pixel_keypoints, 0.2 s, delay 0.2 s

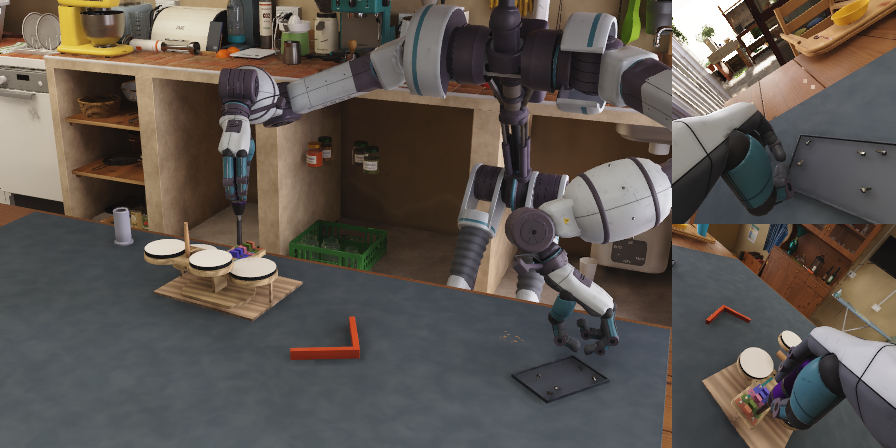R -218 -75 1774, 0 96 29, -11 29 -95, 25, tips 23 35 153, 33 79 154, 10 82 153. L 461 240 1472, 1 95 33, -93 -11 35, 0, tips 24 -45 133, 27 -72 136, 9 -54 93. Base. Camera 1547, 0 -93 -37

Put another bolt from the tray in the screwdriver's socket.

R401371500404447496401452504t500527491i499492497m499483493 L749601500i500500500m500500500 B500500500
